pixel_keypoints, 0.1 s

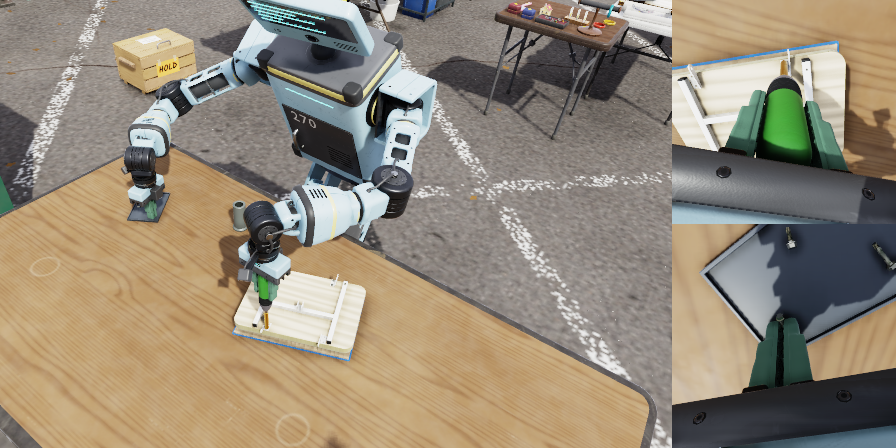R -579 -32 1630, -7 76 65, 36 -59 72, 3. L -163 154 1199, -7 75 66, -82 -42 39, 33. Base. Camera 1094, 7 -75 -65

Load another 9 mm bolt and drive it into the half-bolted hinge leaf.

R310438500313488498320479502 L429544500423593498437606501 B500500500
